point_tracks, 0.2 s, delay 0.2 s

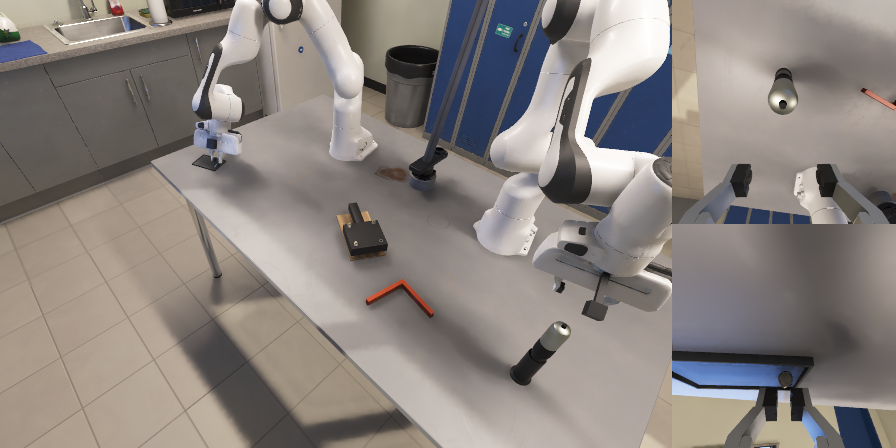R -485 -264 1436, -17 94 29, 95 23 -22, 11. L 468 135 678, -2 72 69, -85 -37 36, 56. Camera 841, 2 -72 -69
0: (217.9, 128.1, 1.401)
1: (212.5, 157.5, 1.439)
2: (219.2, 158.9, 1.432)
10: (613.9, 251.5, 0.595)
11: (557.1, 284.5, 0.691)
12: (600.9, 302.1, 0.664)

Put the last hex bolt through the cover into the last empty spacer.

0: (217.8, 129.0, 1.403)
1: (212.4, 158.3, 1.441)
2: (219.1, 159.8, 1.434)
10: (614.0, 251.4, 0.595)
11: (557.2, 284.5, 0.691)
12: (601.0, 302.1, 0.664)
